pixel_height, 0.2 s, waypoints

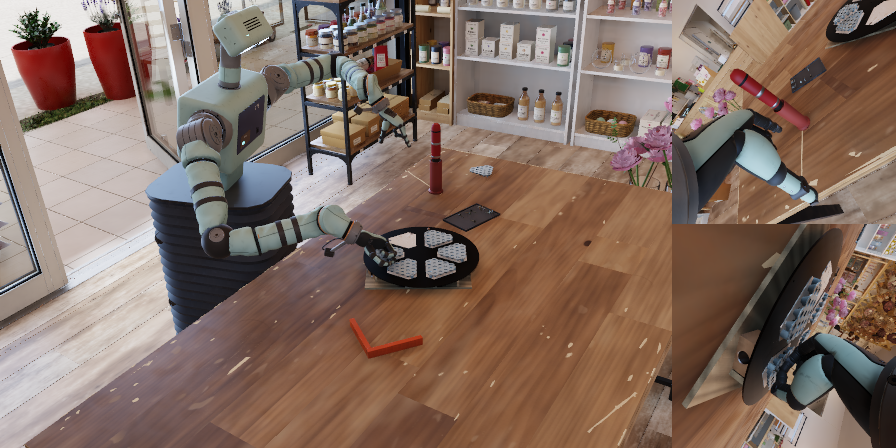R 77 961 1513, 49 48 -72, 77 15 62, 0, tips 15 34 90, 16 45 91, 5 37 57. L 134 862 2099, 0 100 1, -88 0 48, 61, tips 13 11 103, 13 -89 104, 5 -37 62. Base. Camera 1007, -3 48 88, 100 7 0

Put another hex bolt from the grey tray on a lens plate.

R390265045499500498501t500502499i500499499m500500500 L394142145500500500501t500500500i500500500m500500500 B500500500
